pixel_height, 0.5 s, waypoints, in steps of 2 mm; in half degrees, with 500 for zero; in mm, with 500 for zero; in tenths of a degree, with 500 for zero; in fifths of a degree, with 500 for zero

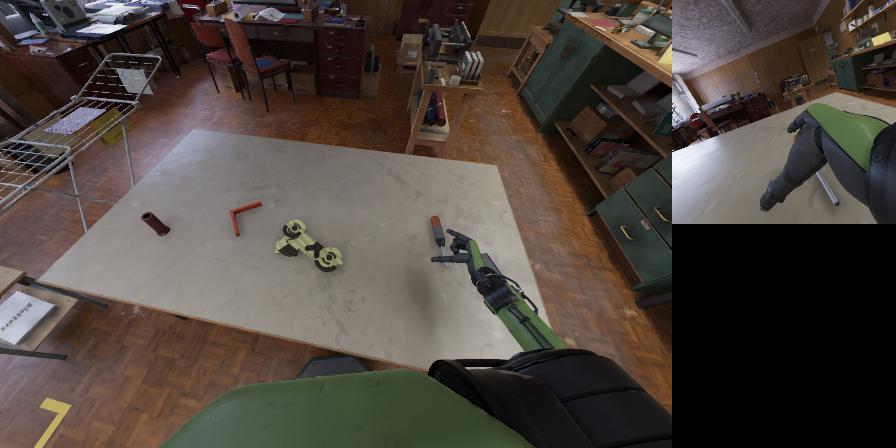R 349 633 376, -63 51 58, 57 -21 80, 71, tips 15 -12 123, 15 105 124, 6 43 74, -10 41 66. Base. Head -5 54. Camera 1510, 0 81 59, 100 0 0

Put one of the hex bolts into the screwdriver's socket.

R446246436498501501500t500500500i500499500m501500500r500500500 B500500508
